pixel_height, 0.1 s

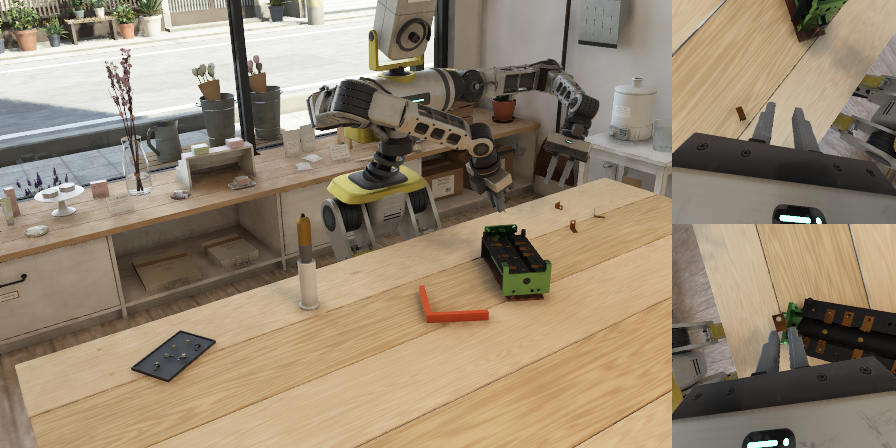R 362 607 1478, 32 88 34, 45 18 -88, 13. L 553 619 1651, -39 87 -30, -83 -19 52, 25. Base. Camera 760, -2 40 92, 100 5 0

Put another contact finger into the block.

R504208144491520527487 L564185127523476487505 B500500500
